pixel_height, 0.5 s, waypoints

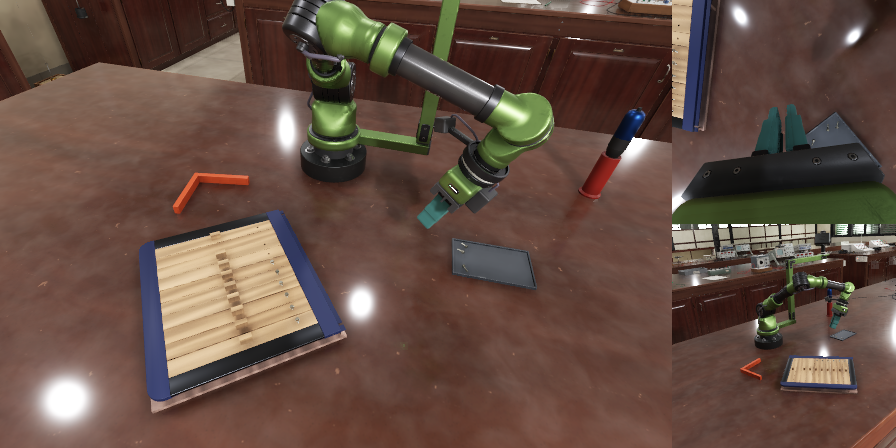R 173 399 480, -33 91 24, 69 6 72, 11. Camera 508, 2 66 75, 100 -2 0

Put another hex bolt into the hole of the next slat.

R476248066470544484500
